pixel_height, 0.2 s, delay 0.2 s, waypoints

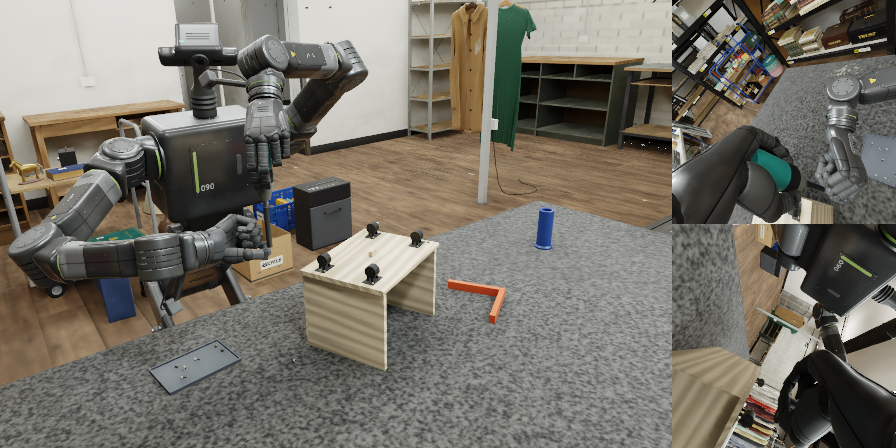R -136 387 899, 96 22 19, -19 -2 98, 0, tips 18 42 107, 19 50 108, 7 44 66, -10 42 58, -22 41 53. L -141 246 890, 2 100 2, -6 -2 100, 29, tips 15 -20 124, 24 -64 126, 7 -64 125, -10 -43 56, -22 -42 51. Base. Camera 600, -2 35 94, 100 4 0

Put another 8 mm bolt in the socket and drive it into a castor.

R269256199t500501498i500500499m500499505r500499504l501499504 L271153394500522500485t503473493i498514495m499511495r500500500l501500500 B500500500
